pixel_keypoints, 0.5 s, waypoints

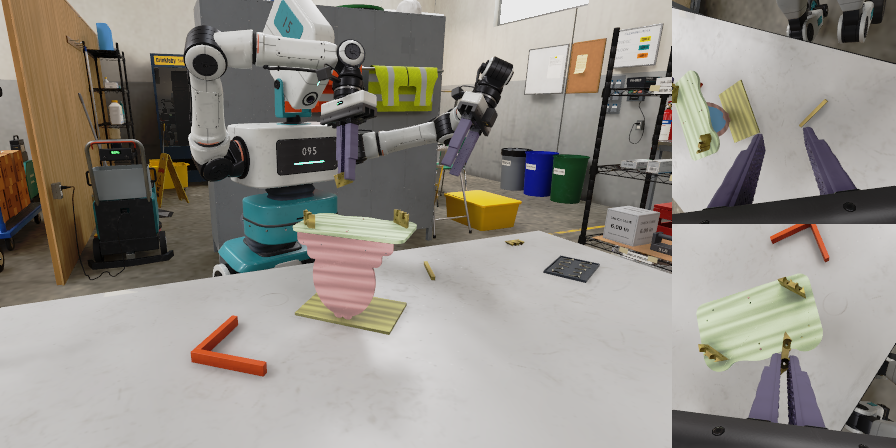R 23 -105 910, -2 100 -7, -69 3 72, 9. L 285 -142 1040, -44 90 -3, 53 28 80, 50. Base. Camera 409, 0 -96 -27

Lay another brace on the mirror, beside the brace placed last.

R515369464497451489494449485 L654372562641441571643436564 B500500500
